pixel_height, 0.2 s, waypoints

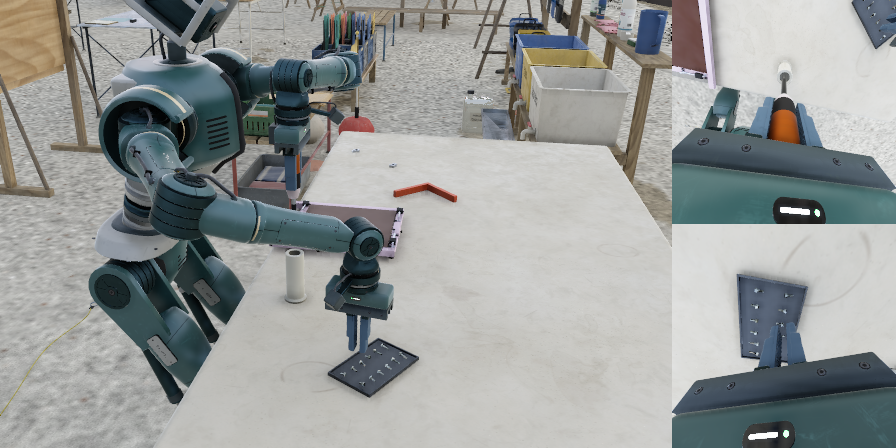R 45 687 1014, 0 100 1, -95 0 32, 9. L -81 469 1260, -1 100 0, -17 0 -99, 30. Base. Camera 738, 0 41 91, 100 -1 0

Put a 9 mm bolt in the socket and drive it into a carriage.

R357346048500462500501 L292180269500500500470 B500500500
